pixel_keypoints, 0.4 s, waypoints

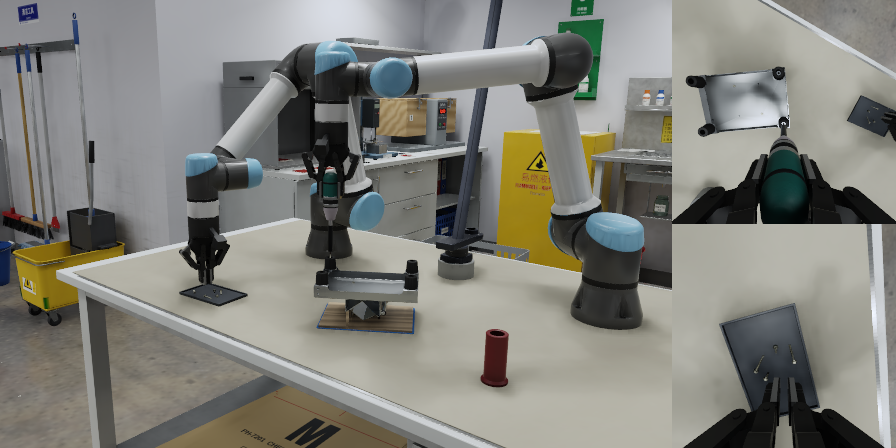R -324 125 1482, 0 98 22, -79 13 -60, 8. L -12 -84 1357, -1 98 21, -97 -6 23, 35. Camera 503, 0 -98 -22

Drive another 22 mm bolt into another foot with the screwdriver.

R357505513366573511352575514 L494367501484445500503446502
